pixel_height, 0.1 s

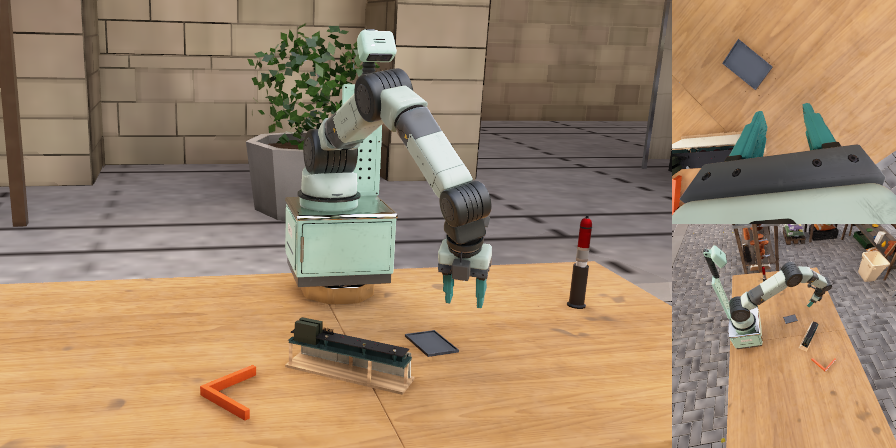R 273 520 1386, 12 94 33, 94 0 -35, 52. Camera 693, 1 26 97, 100 -3 0

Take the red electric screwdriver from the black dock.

R483285188498498501499
